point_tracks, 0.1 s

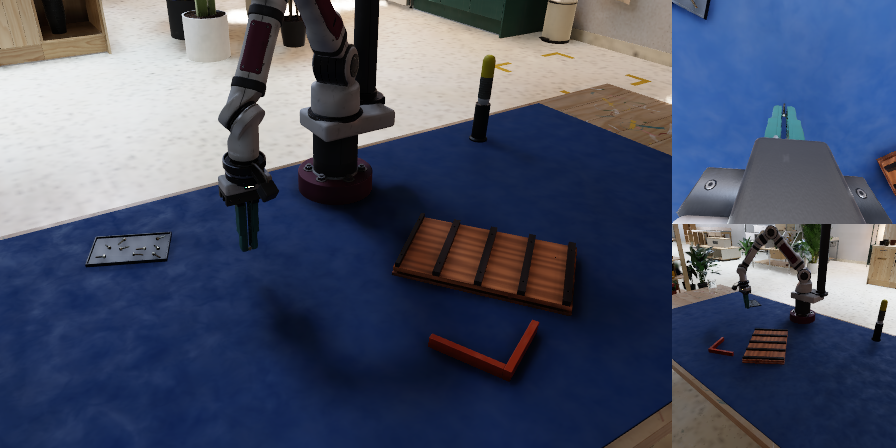R -155 33 1050, -4 82 58, 88 -24 41, 6. Camera 653, 1 -85 -53
0: (244.5, 183.7, 0.981)
1: (240.6, 243.4, 1.045)
2: (254.4, 239.7, 1.055)

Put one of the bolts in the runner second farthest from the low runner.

0: (268.3, 183.6, 0.979)
1: (269.0, 246.9, 1.035)
2: (278.7, 242.8, 1.045)
